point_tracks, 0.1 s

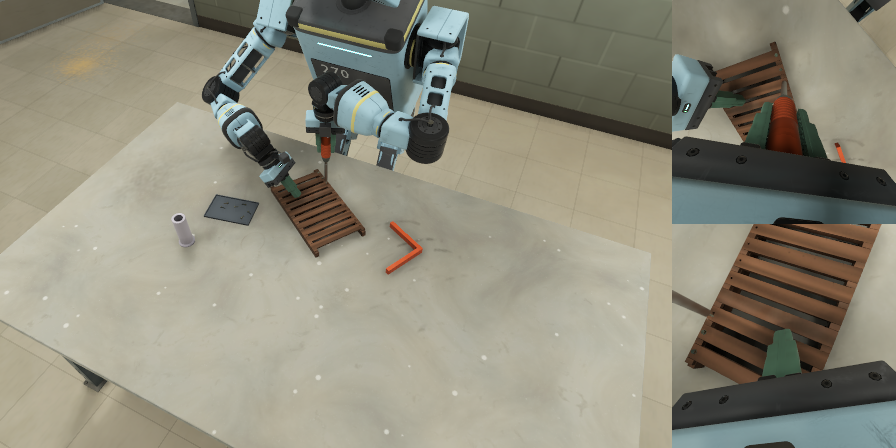R -125 -97 1494, 55 72 42, -44 68 -59, 0. L -30 -229 1427, -1 64 77, 100 2 -1, 29. Base. Camera 1118, 0 -65 -76
0: (271.9, 162.6, 1.443)
1: (296.7, 190.1, 1.500)
2: (293.6, 194.2, 1.488)
10: (324.7, 114.1, 1.334)
11: (333.2, 146.9, 1.427)
12: (316.7, 146.5, 1.427)
base: (0.000, 0.000, 0.000)

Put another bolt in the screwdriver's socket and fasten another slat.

0: (272.2, 163.6, 1.447)
1: (296.8, 190.9, 1.504)
2: (293.7, 195.0, 1.492)
10: (324.4, 114.1, 1.334)
11: (328.3, 147.0, 1.426)
12: (321.6, 146.8, 1.426)
